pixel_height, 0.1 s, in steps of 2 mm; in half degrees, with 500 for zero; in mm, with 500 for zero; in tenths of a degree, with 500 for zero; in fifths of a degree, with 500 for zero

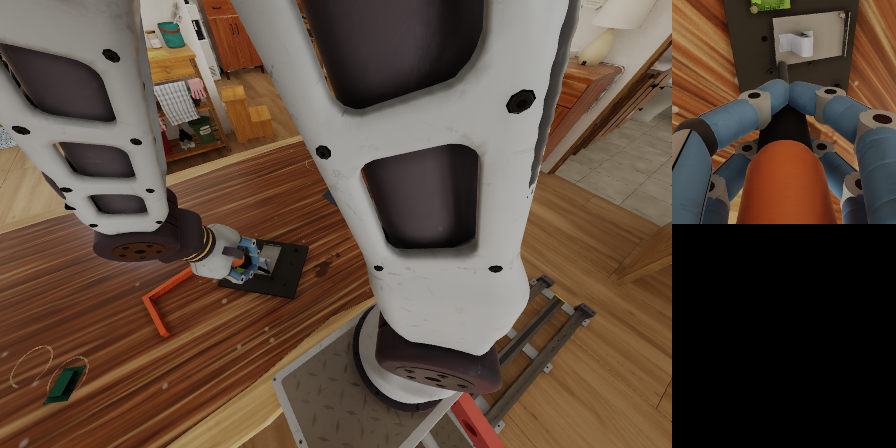R -201 438 255, 13 94 33, 18 -35 92, 0, tips 20 -3 146, 18 8 146, -18 6 146, -18 -6 146. Base. Head -34 50. Camera 1349, 0 77 64, 100 0 0

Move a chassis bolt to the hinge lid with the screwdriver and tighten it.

R245263455501498501500t498511494i500484492m500484492r500516492
